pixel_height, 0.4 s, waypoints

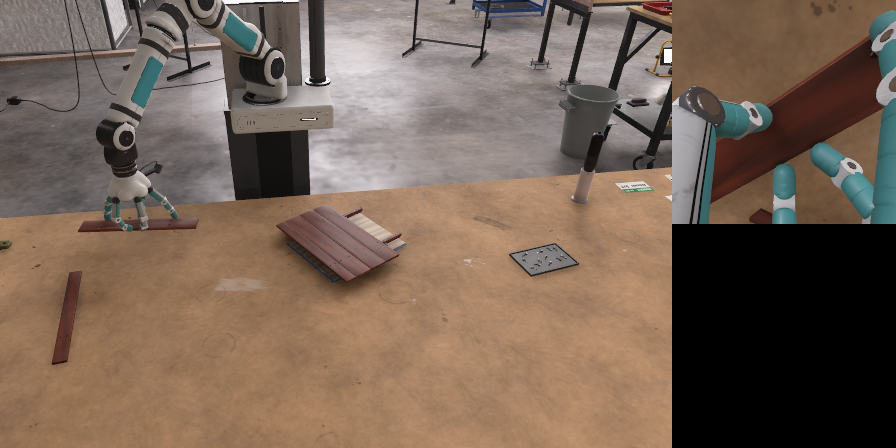R -532 791 1182, 0 100 0, 5 0 -100, 41, tips 0 -28 145, 89 -29 145, 17 24 145, -17 24 145, -89 -29 145. Base. Camera 864, 0 56 83, 100 0 0

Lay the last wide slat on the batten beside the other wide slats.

R138218081500499500485t500502499i499500500m499498499r501498499l500500500 B500500500
